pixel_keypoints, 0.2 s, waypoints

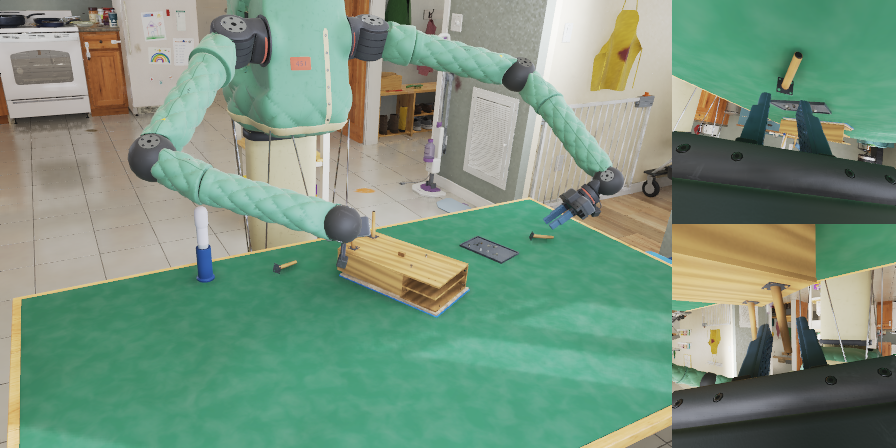R 39 22 1487, 11 10 99, -99 13 10, 28. L 674 -6 1758, -77 61 18, 11 42 -90, 30. Base. Camera 766, 2 -91 -42

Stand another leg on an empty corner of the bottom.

R508503492522508492504512493 L744465502716506500707494504 B500500500
